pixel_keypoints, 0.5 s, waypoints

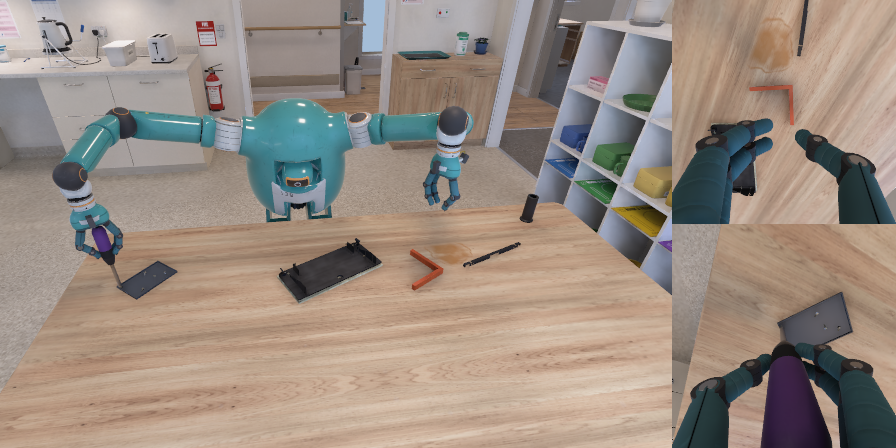R -651 77 1123, 6 84 54, 82 -36 46, 24, tips 0 -20 144, 12 20 146, -12 22 146. L 292 -61 1120, 0 84 55, 53 47 -71, 24, tips 0 21 145, 12 -20 147, -12 -20 147. Base. Camera 1586, 0 -84 -55

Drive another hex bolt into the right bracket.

R288494482284544489294538490t500527487i500479491m500475489 L608408500609472497596460503t500501500i500500500m500499500 B500500500
